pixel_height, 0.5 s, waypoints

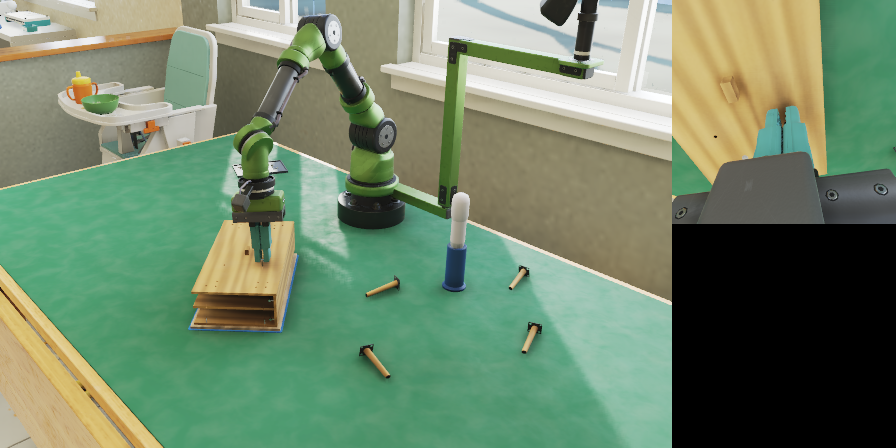R -142 621 1188, 4 99 -11, 100 -5 -4, 6. Camera 717, 0 42 91, 100 0 0

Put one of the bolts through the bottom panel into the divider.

R261255091500500502494
